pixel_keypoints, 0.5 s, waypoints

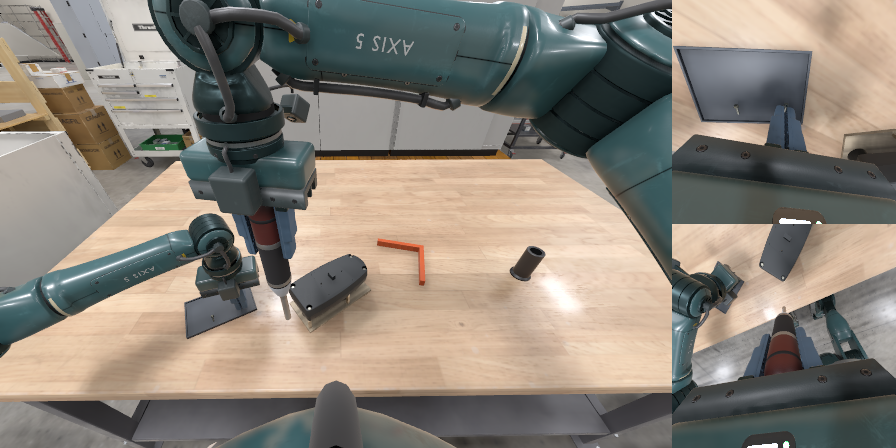R -78 24 296, 0 77 64, 99 11 -13, 34. L -217 180 564, 0 77 64, 96 -18 22, 2. Base. Head 0 39. Camera 1276, 0 -78 -63

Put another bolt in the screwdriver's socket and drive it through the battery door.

R412382495427527489442529504 L354564423392591477380588494
